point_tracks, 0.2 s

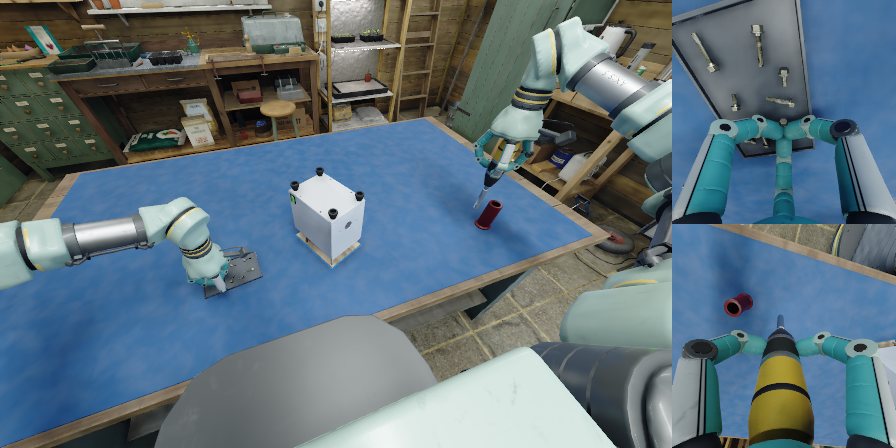R 384 -130 573, 0 72 69, -100 4 -4, 31, tips 0 -29 134, 21 10 133, -17 8 131. L -316 159 626, -7 69 72, 69 56 -47, 1, tips 0 8 133, 7 -5 133, -7 -4 133. Base. Head -19 47. Camera 568, 0 -68 -73
0: (518.0, 119.8, 0.490)
1: (501.4, 169.7, 0.574)
2: (481.3, 170.3, 0.572)
3: (0.000, -0.029, 0.134)
4: (0.021, 0.010, 0.133)
5: (-0.017, 0.008, 0.131)
10: (202.1, 255.7, 0.539)
11: (219.2, 284.7, 0.621)
12: (215.6, 279.4, 0.631)
13: (0.000, 0.008, 0.133)
14: (0.007, -0.005, 0.133)
15: (-0.007, -0.004, 0.133)
base: (0.000, 0.000, 0.000)
head: (-0.328, 0.814)

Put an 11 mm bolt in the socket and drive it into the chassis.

0: (518.2, 119.3, 0.489)
1: (498.6, 169.4, 0.573)
2: (484.3, 169.8, 0.571)
3: (0.000, -0.014, 0.127)
4: (-0.001, -0.003, 0.115)
5: (0.001, -0.003, 0.115)
10: (201.9, 256.3, 0.540)
11: (218.9, 285.1, 0.621)
12: (215.5, 280.1, 0.631)
13: (0.000, 0.007, 0.131)
14: (0.004, -0.003, 0.131)
15: (-0.005, -0.002, 0.131)
head: (-0.325, 0.814)
